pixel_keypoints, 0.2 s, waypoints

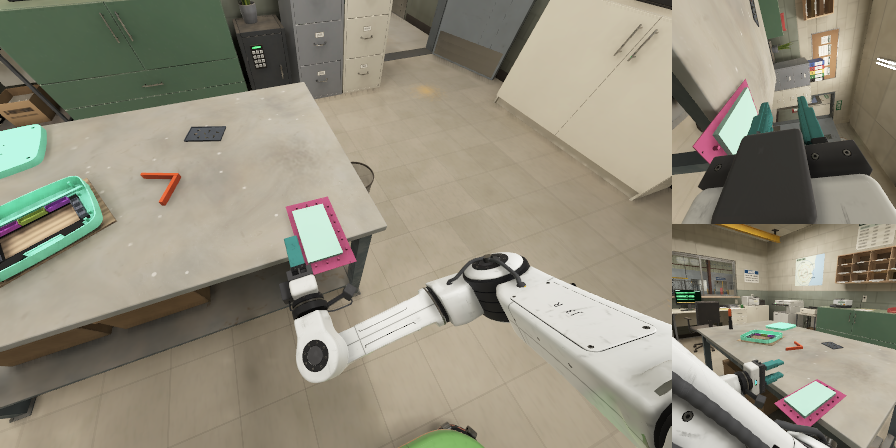R -97 53 517, -33 -78 53, 0 -56 -83, 38. Base. Head -20 56. Camera 1349, 0 -56 -83

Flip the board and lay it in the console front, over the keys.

R470608502458542502455524502 B450449500
